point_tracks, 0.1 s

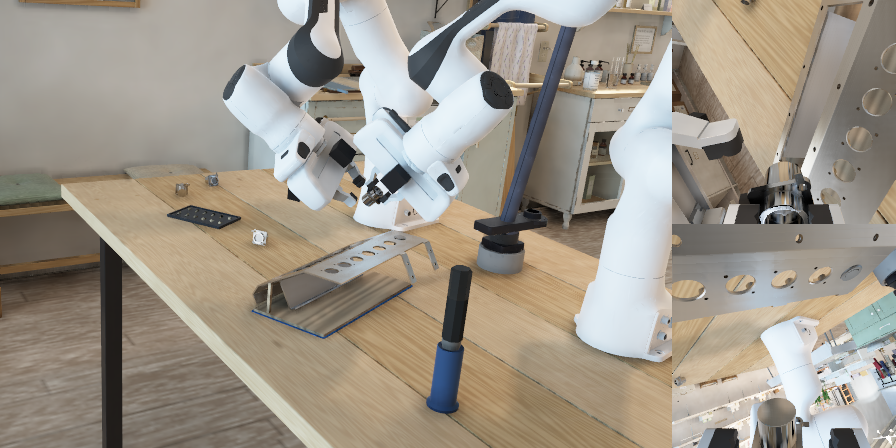R 32 -62 1385, 73 64 24, 28 -60 75, 46. L 78 -60 1366, -61 52 60, 68 73 6, 24. Camera 595, 8 -95 -31
0: (303.1, 143.4, 1.357)
1: (348.2, 198.7, 1.360)
2: (357.7, 177.8, 1.410)
10: (425.6, 149.2, 1.294)
11: (387.6, 197.8, 1.367)
12: (370.8, 179.6, 1.365)

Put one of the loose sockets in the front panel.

0: (290.8, 133.7, 1.373)
1: (330.4, 192.1, 1.380)
2: (343.8, 170.8, 1.426)
10: (418.0, 146.5, 1.283)
11: (379.6, 196.0, 1.352)
12: (371.3, 187.8, 1.353)
